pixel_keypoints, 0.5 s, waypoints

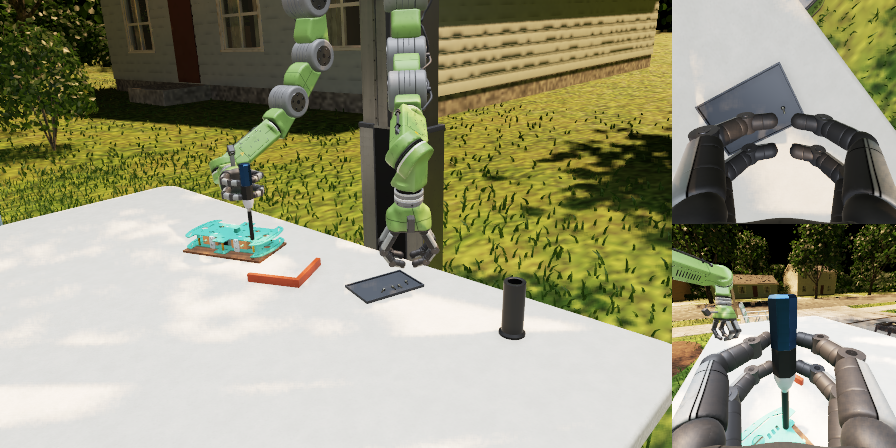R -223 -88 1389, 39 27 -88, -92 18 -35, 21, tips 20 -19 145, 18 18 145, -18 18 144, -18 -18 144. L 156 85 1216, 5 88 48, 100 -5 -2, 12, tips 19 14 131, 18 -14 130, -18 -14 130, -18 15 130. Base. Camera 550, -5 -94 -33

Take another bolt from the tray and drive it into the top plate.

R399435502416448500405451504t500524488i499465480m499465480r499536479 L571484500t500500500i500500500m500500500r500499500 B500500500
